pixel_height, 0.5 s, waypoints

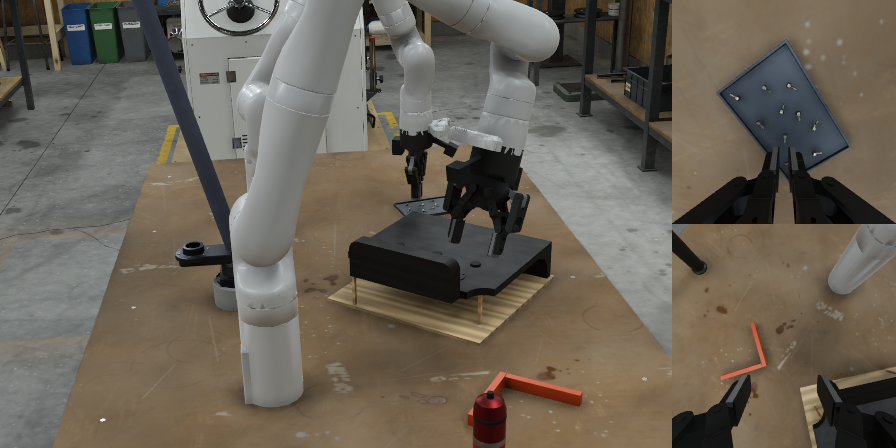R 189 576 1303, -25 94 -22, -67 -1 74, 70. L 156 766 2040, 0 100 0, -31 0 -95, 10. Camera 814, -2 38 92, 100 4 0

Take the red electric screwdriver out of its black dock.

R503273269487495511501 L416187047500500500501
